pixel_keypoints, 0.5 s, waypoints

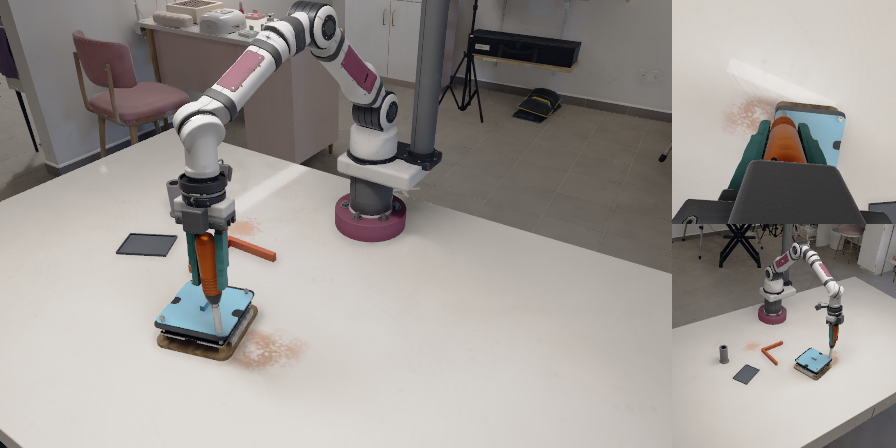R -199 87 850, -3 91 41, -96 -14 23, 31. Camera 1455, 0 -85 -53

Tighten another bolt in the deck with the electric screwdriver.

R370484505381589509370585501
